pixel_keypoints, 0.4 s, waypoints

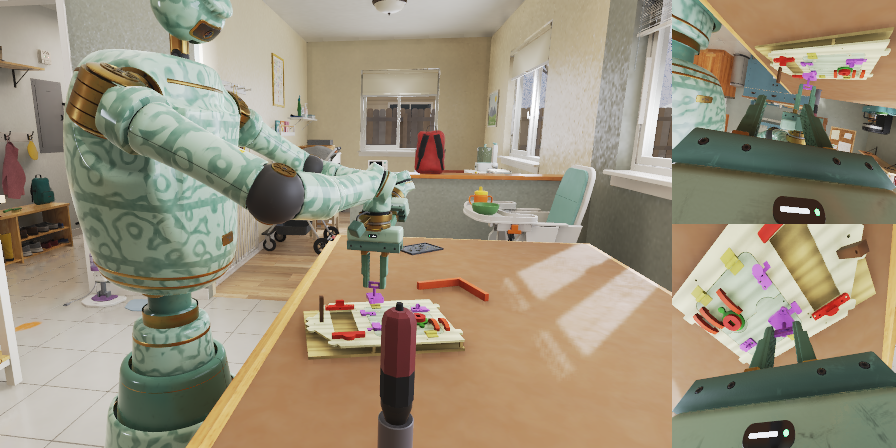R 83 124 943, 1 98 20, -95 -6 30, 25. L 97 21 1114, -40 64 -66, 88 7 -46, 49. Base. Camera 410, 0 -98 -20

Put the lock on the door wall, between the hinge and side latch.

R539519504546602505529599503 L540458573543507589519503580 B500500500
